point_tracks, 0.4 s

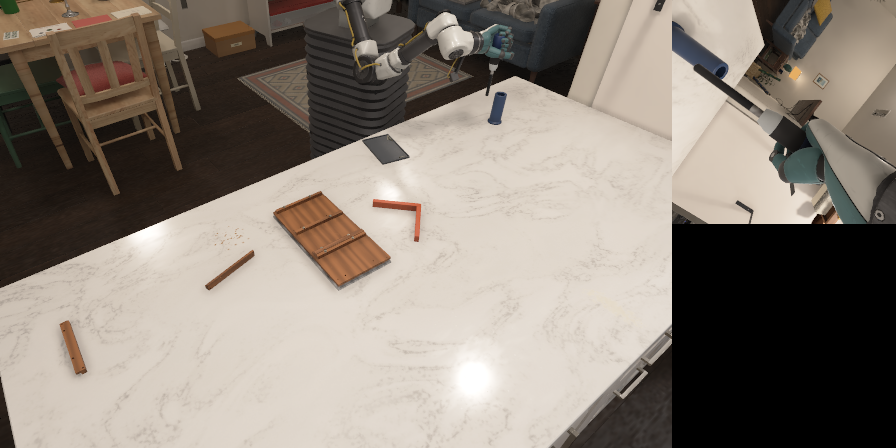R 547 -521 1395, 96 23 -15, 26 -60 76, 0, tips 35 61 104, 20 35 71, 5 34 70, -9 31 66, -24 37 55. Base. Camera 832, -1 -74 -67
0: (477.4, 41.9, 1.413)
1: (517.9, 50.1, 1.387)
2: (517.6, 48.0, 1.403)
3: (0.035, 0.061, 0.104)
4: (0.020, 0.035, 0.071)
5: (0.005, 0.034, 0.070)
6: (-0.009, 0.031, 0.066)
7: (-0.024, 0.037, 0.055)
base: (0.000, 0.000, 0.000)

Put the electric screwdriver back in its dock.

0: (480.7, 39.1, 1.423)
1: (520.8, 47.1, 1.400)
2: (520.4, 45.1, 1.415)
3: (0.034, 0.063, 0.103)
4: (0.021, 0.044, 0.057)
5: (0.005, 0.044, 0.058)
6: (-0.010, 0.041, 0.053)
7: (-0.021, 0.038, 0.055)
